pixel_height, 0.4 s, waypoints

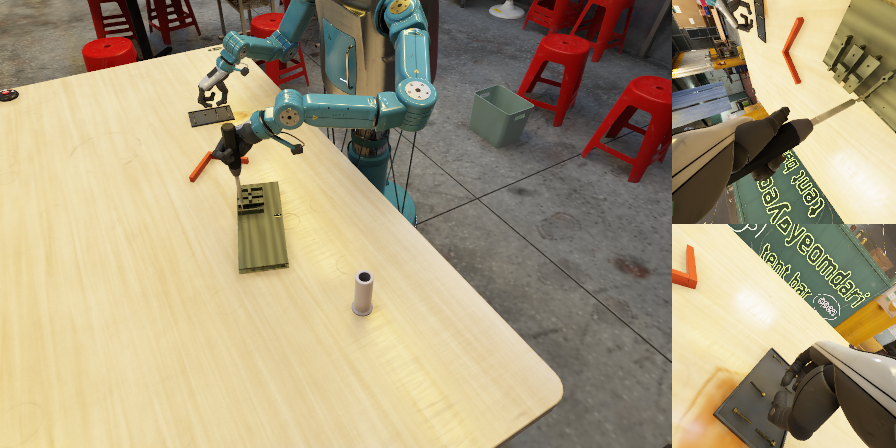R -416 798 1369, -3 100 -1, -92 -3 -38, 4, tips 18 33 107, 18 60 108, 7 44 74. L -272 633 810, -57 52 -64, 66 -16 -73, 0, tips 65 -96 79, 21 -36 79, 5 -33 69. Base. Camera 833, 0 71 71, 100 -1 0

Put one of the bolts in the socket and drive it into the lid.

R214106035500500500499t500500500i500500500m500500500 L216167202500500500500t500501501i500500493m500497491 B500500500
